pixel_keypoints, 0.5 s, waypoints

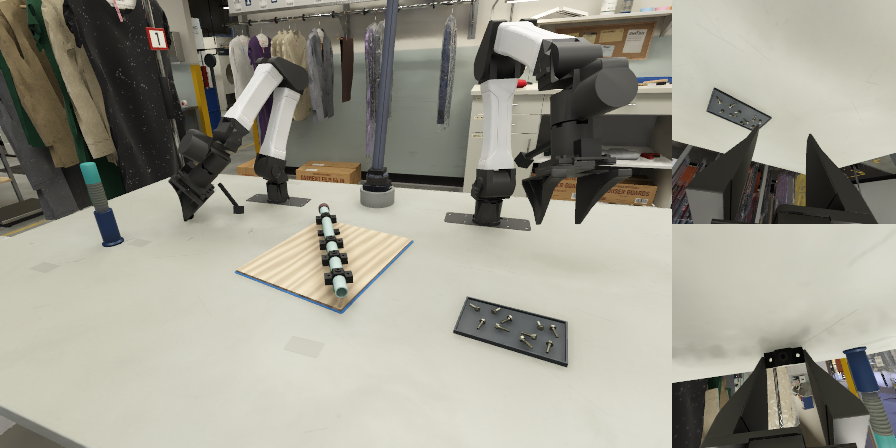R -405 -32 1012, -72 62 31, -3 41 -91, 48. L 376 -11 612, 1 100 -1, 100 -1 -7, 61. Camera 381, -4 -91 -41

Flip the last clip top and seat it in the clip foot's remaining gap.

R381434495359470492350482499 L718384499744489500695489500
